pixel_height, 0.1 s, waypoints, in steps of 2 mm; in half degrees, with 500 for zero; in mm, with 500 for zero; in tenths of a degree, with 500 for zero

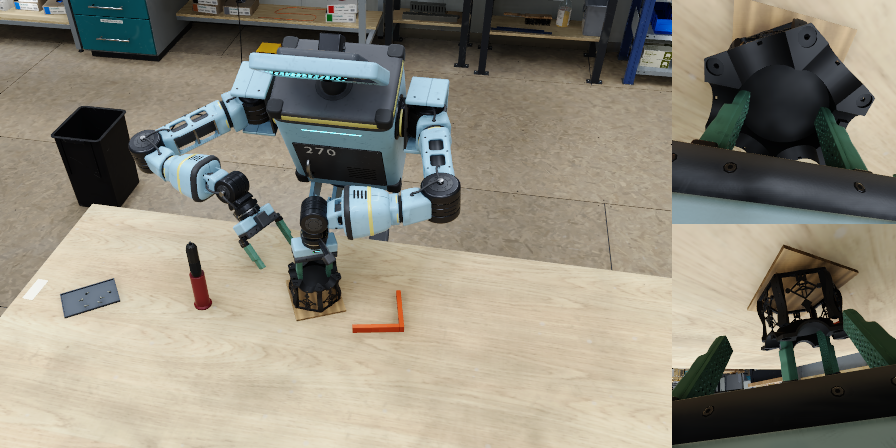R -194 1222 1372, 52 74 -42, 62 0 78, 110. L -92 1253 1318, -5 100 5, -97 -4 -24, 65. Base. Camera 2098, -2 64 77, 100 3 0

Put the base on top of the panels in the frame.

R275251438500499500500 L313272424500500500525 B500499500
